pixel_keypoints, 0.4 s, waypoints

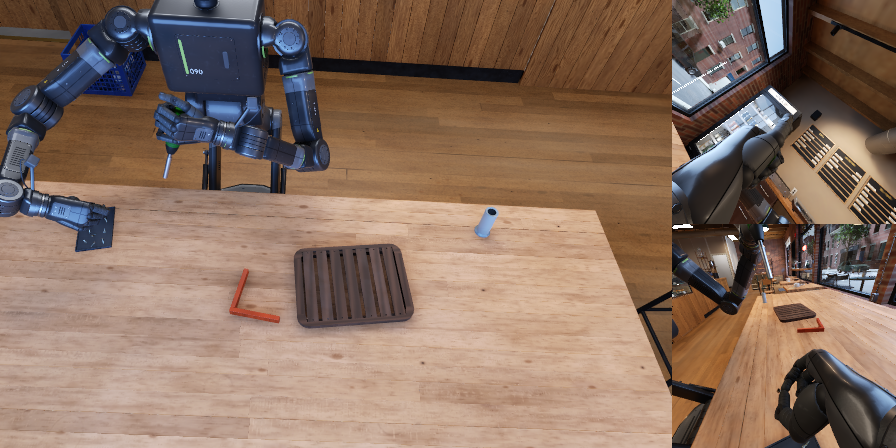R -626 -41 1252, 30 0 95, 90 32 -29, 0, tips 17 41 106, 19 53 107, 7 45 63, -10 43 56, -22 42 51. L -395 -275 1035, -80 -59 9, 42 -44 80, 0, tips 66 -94 79, 22 -43 77, 5 -40 76, -11 -38 75, -29 -49 78. Base. Camera 1881, 6 -61 -79

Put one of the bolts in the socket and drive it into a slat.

R235483492275472486280477485t501506497i501494497m500500500r500500500l500500500 L348353484315302491307304491t498499500i501500494m500499495r500499497l500500499 B500500500
